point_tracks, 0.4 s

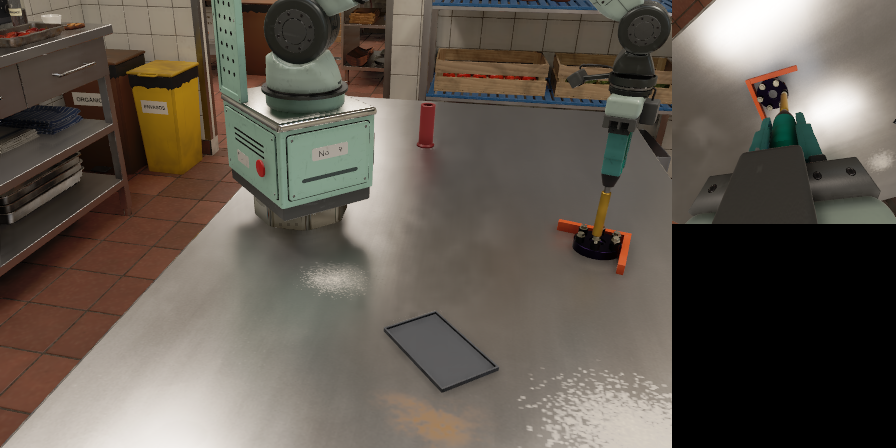R 472 -102 1014, 1 89 46, -54 39 -74, 33. Camera 1318, 0 -89 -46
0: (628.4, 92.9, 0.960)
1: (616.4, 158.0, 1.034)
2: (610.2, 167.8, 0.995)

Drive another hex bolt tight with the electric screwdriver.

0: (627.7, 94.2, 0.961)
1: (613.9, 162.1, 1.023)
2: (611.5, 165.8, 1.008)
